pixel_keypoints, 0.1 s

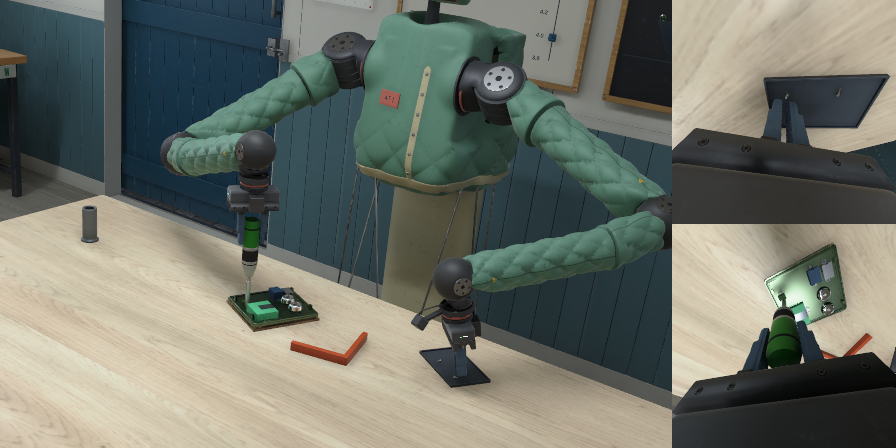R -194 32 1895, -9 93 35, 95 -2 31, 36. L 262 303 1749, 11 92 37, -9 -36 93, 8. Base. Camera 898, 9 -93 -35

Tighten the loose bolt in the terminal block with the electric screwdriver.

R418448501405522502425522500 L619638500621707502624719498 B500500500
